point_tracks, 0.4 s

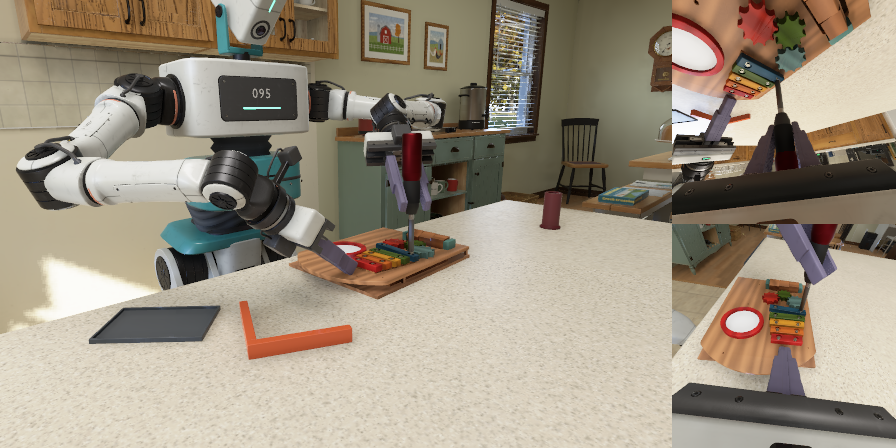R 19 69 716, 60 49 63, 65 17 -74, 0. L 134 -38 733, 9 76 -64, 100 -5 8, 29. Base. Camera 283, -2 -97 -25
0: (299.4, 230.0, 0.640)
1: (342.4, 262.7, 0.723)
2: (350.3, 265.6, 0.708)
10: (400.0, 154.6, 0.810)
11: (427.3, 200.0, 0.735)
12: (399.1, 201.3, 0.731)
base: (0.000, 0.000, 0.000)

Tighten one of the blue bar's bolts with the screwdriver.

0: (299.6, 231.6, 0.640)
1: (342.1, 264.3, 0.724)
2: (350.4, 267.4, 0.709)
10: (400.9, 152.2, 0.807)
11: (419.4, 198.2, 0.731)
12: (408.0, 198.6, 0.730)
